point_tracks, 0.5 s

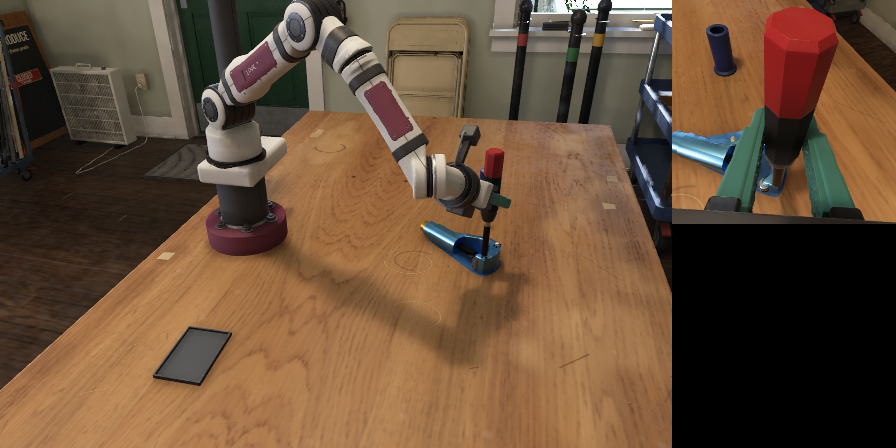R 275 -42 927, 61 9 79, 74 30 -60, 28. Camera 581, -5 -87 -49
0: (464.9, 188.7, 0.832)
1: (481.1, 194.9, 0.941)
2: (506.3, 202.4, 0.913)

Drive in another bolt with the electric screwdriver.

0: (464.3, 190.3, 0.835)
1: (487.5, 198.9, 0.936)
2: (498.1, 202.1, 0.923)
